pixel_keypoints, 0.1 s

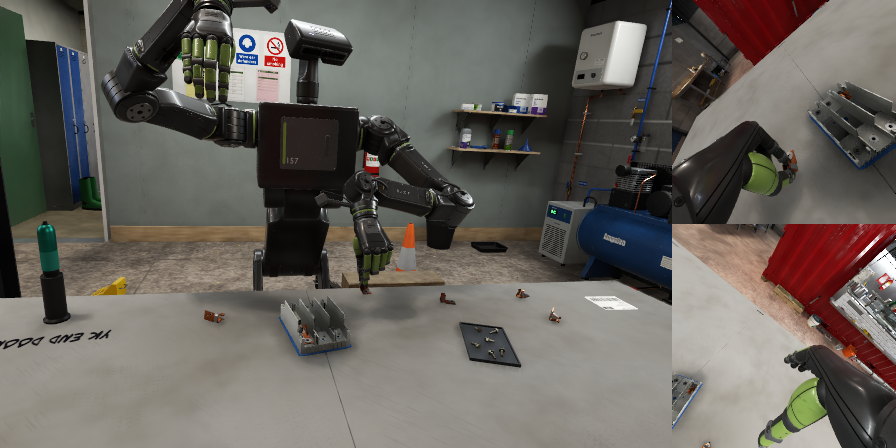R -191 -214 663, -6 96 26, 21 26 -94, 96, tips 15 -12 123, 21 106 124, 4 106 125, -13 107 122, -28 104 102. L 65 126 921, -6 96 26, -31 -26 91, 0, tips 15 -36 124, 16 -55 126, 6 -45 65, -10 -42 58, -22 -41 53. Base. Camera 441, 6 -97 -25

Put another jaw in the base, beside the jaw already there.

R384188500387309500383305500 L517510454511586455516591454t501492498i501508497m500500500r500500500l501501501 B500500500
